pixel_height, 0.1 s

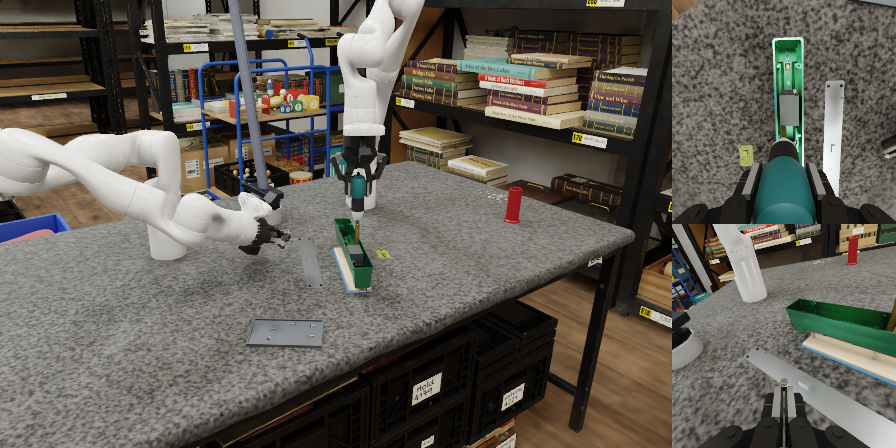R -128 532 1253, 49 42 76, 76 21 -61, 2. L 55 405 1253, 0 100 1, -99 0 -12, 37. Camera 628, 0 37 93, 100 -1 0

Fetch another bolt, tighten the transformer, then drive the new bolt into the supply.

R281234096500500500498 L357186222499497499490
